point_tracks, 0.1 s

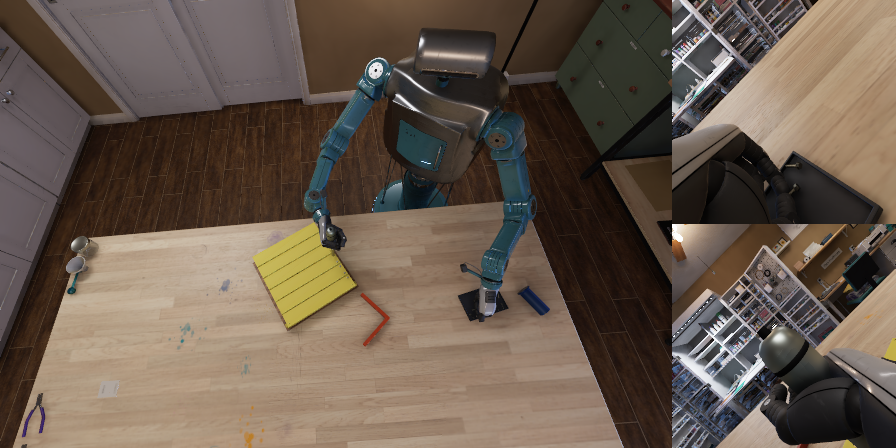R 43 70 1036, 89 40 -22, -45 82 -36, 0, tips 35 64 103, 20 37 68, 5 37 68. L 506 312 1111, 6 51 86, 2 -86 51, 0, tips 18 -39 105, 19 -53 106, 7 -45 63. Base. Camera 1157, -6 -45 -89
0: (316.4, 229.6, 1.062)
1: (349.2, 241.4, 1.039)
2: (346.6, 246.4, 1.032)
3: (0.035, 0.064, 0.103)
4: (0.020, 0.037, 0.068)
5: (0.005, 0.037, 0.068)
10: (487.9, 300.0, 1.008)
11: (475.0, 306.9, 1.116)
12: (476.1, 312.5, 1.106)
13: (0.018, -0.039, 0.105)
14: (0.019, -0.053, 0.106)
15: (0.007, -0.045, 0.063)
base: (0.000, 0.000, 0.000)

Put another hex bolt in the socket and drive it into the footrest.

0: (316.1, 229.2, 1.060)
1: (348.9, 241.0, 1.036)
2: (346.3, 246.0, 1.029)
3: (0.035, 0.065, 0.102)
4: (0.022, 0.045, 0.057)
5: (0.005, 0.046, 0.057)
10: (488.8, 299.5, 1.001)
11: (475.8, 306.4, 1.109)
12: (476.9, 312.0, 1.099)
13: (0.019, -0.042, 0.105)
14: (0.019, -0.051, 0.106)
